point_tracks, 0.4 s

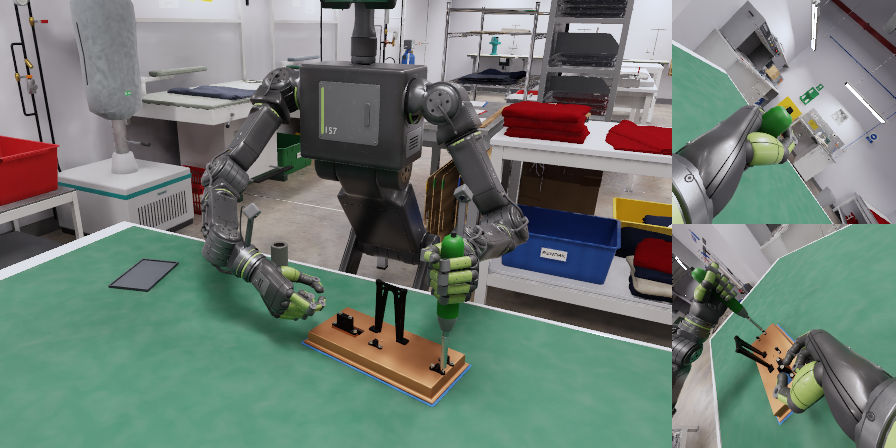R -19 135 982, 92 26 31, 13 53 -84, 5, tips 18 33 106, 18 62 108, 6 43 74, -10 40 66, -21 39 59. L 118 68 765, -85 11 -51, -53 -19 83, 0, tips 35 -63 103, 20 -36 70, 5 -35 69, -9 -31 65, -21 -30 63. Base. Camera 562, 1 -93 -36
0: (262.6, 281.4, 0.945)
1: (324.0, 291.5, 0.992)
2: (325.5, 300.1, 0.972)
3: (0.018, 0.033, 0.106)
4: (0.018, 0.062, 0.108)
5: (0.006, 0.043, 0.074)
6: (-0.010, 0.040, 0.066)
7: (-0.021, 0.039, 0.059)
10: (476.5, 257.8, 0.827)
11: (412.5, 268.2, 0.773)
12: (421.6, 271.8, 0.757)
13: (0.035, -0.063, 0.103)
14: (0.020, -0.036, 0.070)
15: (0.005, -0.035, 0.069)
16: (-0.009, -0.031, 0.065)
17: (-0.021, -0.030, 0.063)
base: (0.000, 0.000, 0.000)

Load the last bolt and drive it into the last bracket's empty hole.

0: (262.6, 281.3, 0.945)
1: (324.1, 291.5, 0.992)
2: (325.6, 300.0, 0.972)
3: (0.018, 0.033, 0.107)
4: (0.018, 0.061, 0.108)
5: (0.006, 0.043, 0.075)
10: (476.7, 259.1, 0.827)
11: (412.7, 270.1, 0.774)
12: (421.7, 273.8, 0.757)
13: (0.034, -0.066, 0.101)
14: (0.021, -0.044, 0.056)
15: (0.005, -0.047, 0.059)
16: (-0.010, -0.044, 0.054)
17: (-0.021, -0.040, 0.048)
